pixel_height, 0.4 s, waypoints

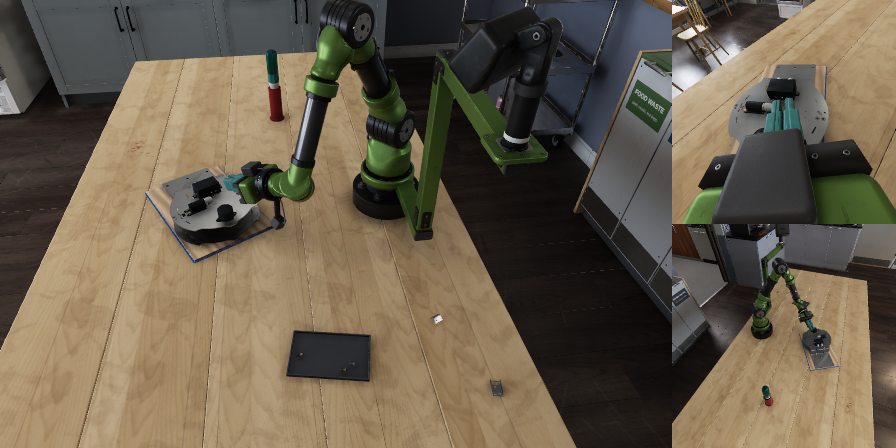R -239 642 887, -74 37 56, 60 -1 80, 6. Camera 765, 0 65 76, 100 0 0

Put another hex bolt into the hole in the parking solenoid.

R224178141488476480494
